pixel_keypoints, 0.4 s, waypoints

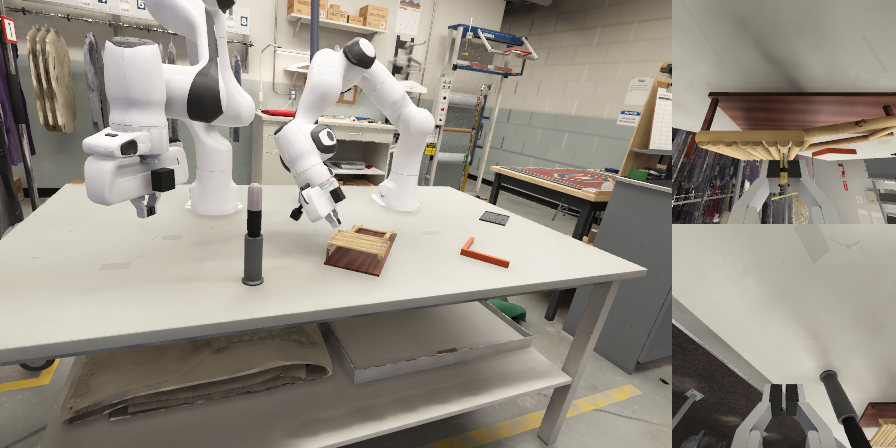R -349 -27 672, -9 94 34, 28 -30 91, 3. L 0 -5 968, 47 87 13, 29 -30 91, 6. Camera 406, 10 -94 -33

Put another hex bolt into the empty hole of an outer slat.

R306380501306480496317474504 L477438501500497497498499504
